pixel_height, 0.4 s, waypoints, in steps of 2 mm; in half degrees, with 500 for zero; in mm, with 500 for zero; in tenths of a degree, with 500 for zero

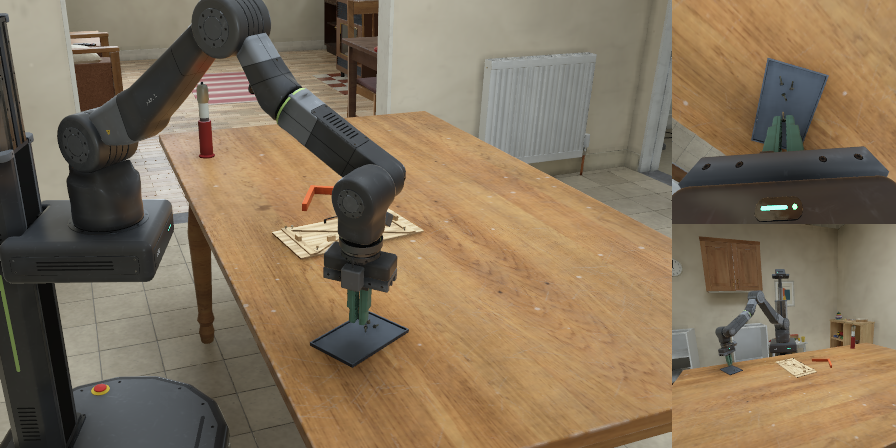R 41 611 1045, -1 100 10, 92 4 -38, 6. Base. Camera 1420, 0 39 92, 100 0 0

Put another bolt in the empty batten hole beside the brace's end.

R367289407521550512494 B500500500
